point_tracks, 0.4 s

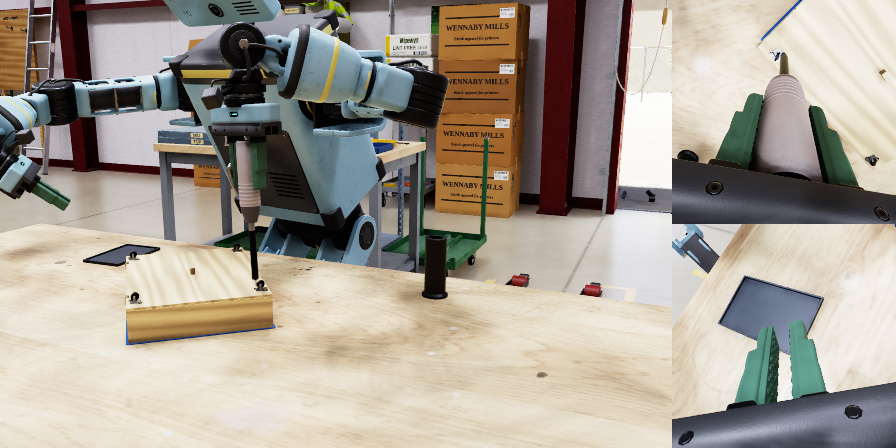R -575 -45 1420, 74 55 39, 23 34 -91, 11. L -138 -68 1078, 4 98 18, -78 -8 62, 33. Base. Camera 1168, -1 -97 -22
0: (8.6, 168.2, 1.373)
1: (62.5, 199.1, 1.434)
2: (60.5, 203.6, 1.406)
10: (243.7, 103.9, 1.056)
11: (237.2, 179.4, 1.094)
12: (260.4, 180.9, 1.061)
base: (0.000, 0.000, 0.000)

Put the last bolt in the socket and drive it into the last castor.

0: (8.6, 168.1, 1.373)
1: (62.6, 199.0, 1.434)
2: (60.5, 203.5, 1.406)
10: (244.3, 106.0, 1.056)
11: (244.8, 182.0, 1.085)
12: (253.8, 182.5, 1.072)
